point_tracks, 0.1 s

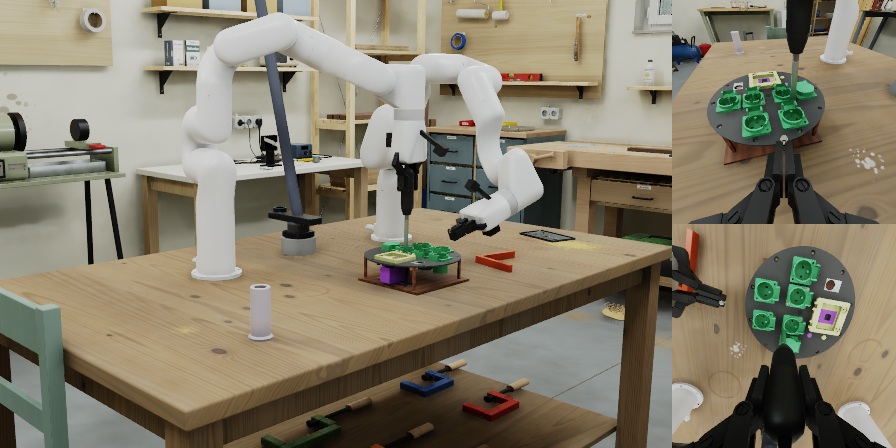R 177 -107 1993, -1 99 17, -60 13 -79, 31. L 314 19 2074, -81 45 -38, -49 -16 86, 2. Camera 498, 0 -98 -18
0: (407.6, 131.3, 1.973)
1: (412.0, 179.1, 2.013)
2: (401.1, 180.9, 1.973)
10: (491.2, 210.0, 2.120)
11: (454.3, 229.8, 2.083)
12: (459.6, 231.2, 2.065)

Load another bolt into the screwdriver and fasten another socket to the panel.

0: (407.3, 131.0, 1.972)
1: (408.3, 179.4, 2.000)
2: (404.2, 180.1, 1.984)
10: (491.1, 210.0, 2.120)
11: (454.5, 229.8, 2.082)
12: (459.3, 231.1, 2.065)
